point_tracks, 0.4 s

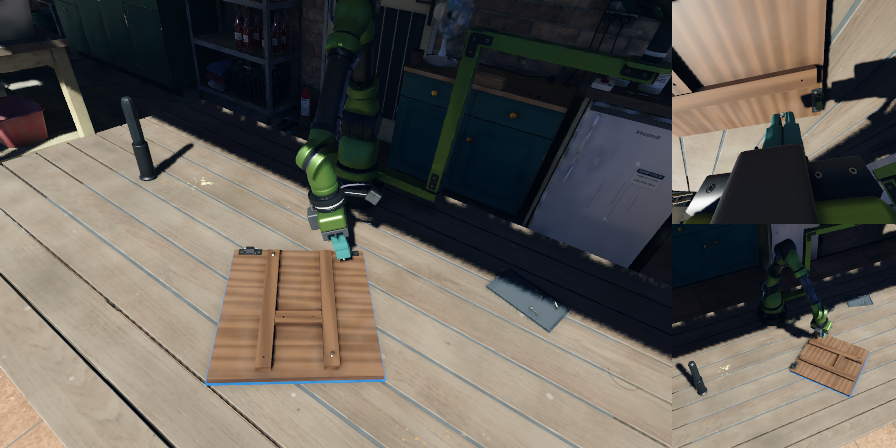R 14 55 769, 21 76 61, -5 -61 79, 6. Camera 593, 8 -78 -62
0: (328.8, 203.4, 0.696)
1: (342.0, 253.6, 0.759)
2: (341.2, 245.2, 0.779)

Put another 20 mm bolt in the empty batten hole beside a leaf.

0: (343.4, 195.5, 0.704)
1: (338.5, 246.8, 0.768)
2: (337.9, 240.6, 0.784)
